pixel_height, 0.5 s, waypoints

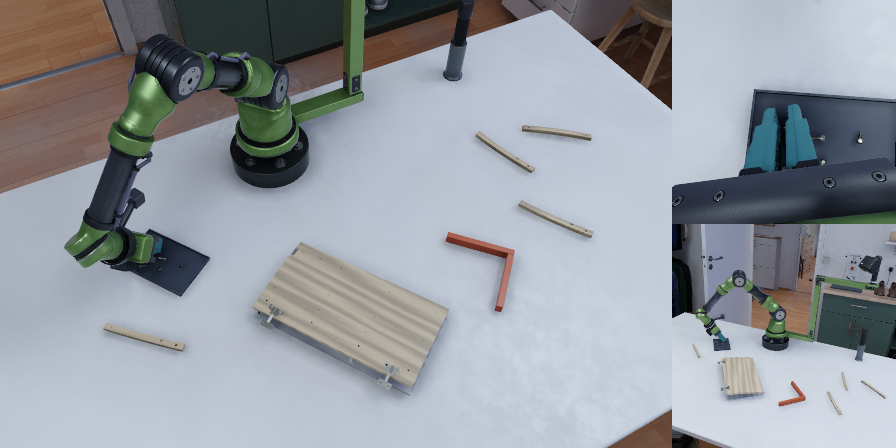R -363 946 639, 13 82 56, 97 0 -23, 11. Camera 967, 0 81 59, 100 0 0

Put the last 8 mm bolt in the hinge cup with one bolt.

R151241039485508504504
